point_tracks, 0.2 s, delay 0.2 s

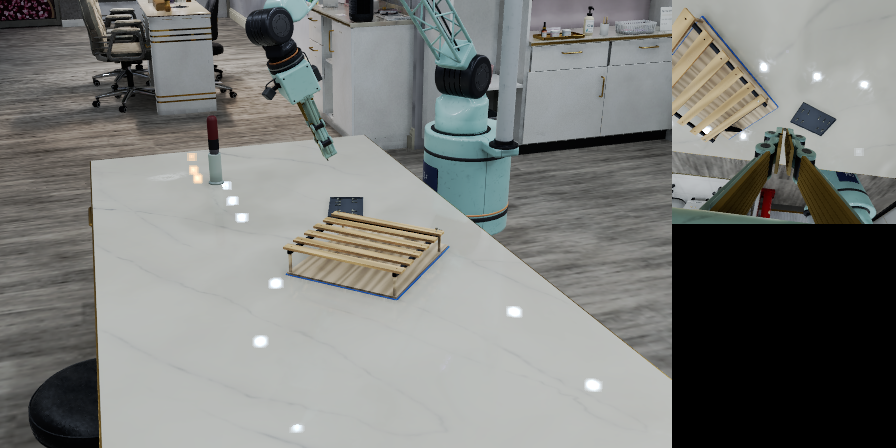R -23 -193 1983, 39 78 49, -32 -38 87, 5. Base. Camera 786, -1 -93 -38
0: (306.7, 106.3, 1.925)
1: (327.6, 148.3, 1.972)
2: (324.5, 145.3, 1.994)
base: (0.000, 0.000, 0.000)

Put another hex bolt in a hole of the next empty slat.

0: (317.7, 124.0, 1.881)
1: (326.6, 170.8, 1.928)
2: (323.4, 168.3, 1.944)
